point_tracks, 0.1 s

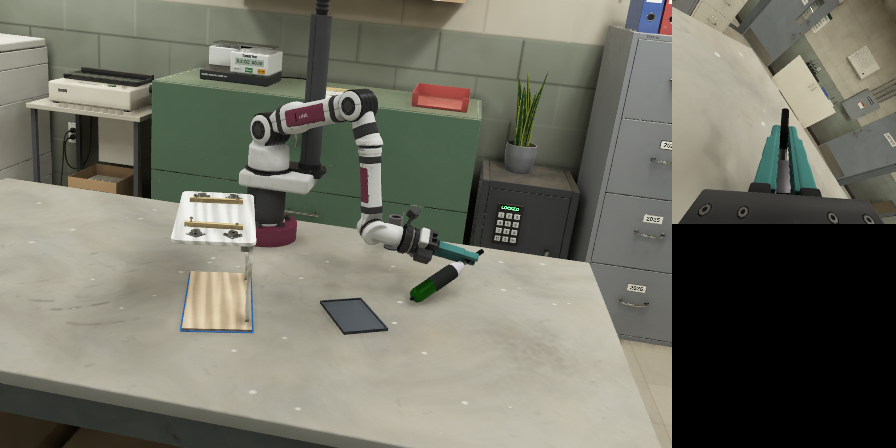R 315 80 1710, 95 28 11, 24 -46 -85, 11. Camera 669, 9 -94 -32
0: (421.8, 243.2, 1.696)
1: (467.8, 260.3, 1.723)
2: (473.0, 254.7, 1.697)

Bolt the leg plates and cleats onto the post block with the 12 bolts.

0: (423.2, 242.6, 1.691)
1: (468.3, 260.8, 1.720)
2: (472.2, 257.8, 1.702)
